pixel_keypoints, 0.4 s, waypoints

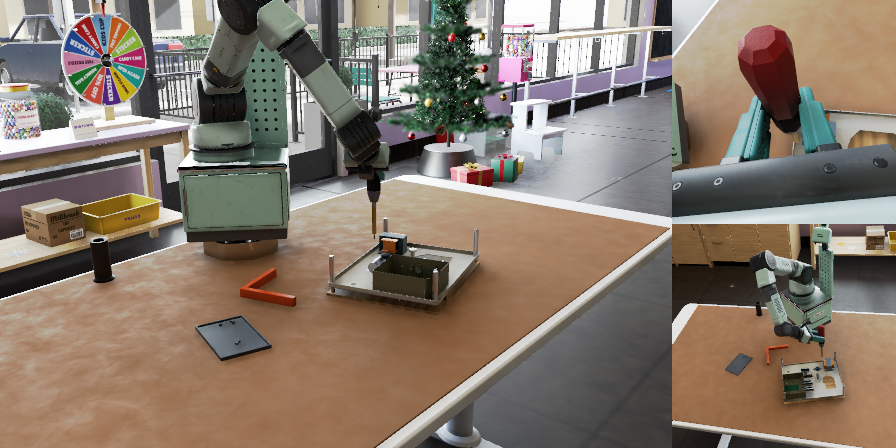R 86 -119 1554, 19 28 94, 98 4 -21, 31. Camera 572, -2 -95 -30

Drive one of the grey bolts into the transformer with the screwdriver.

R535412505538440503547440507
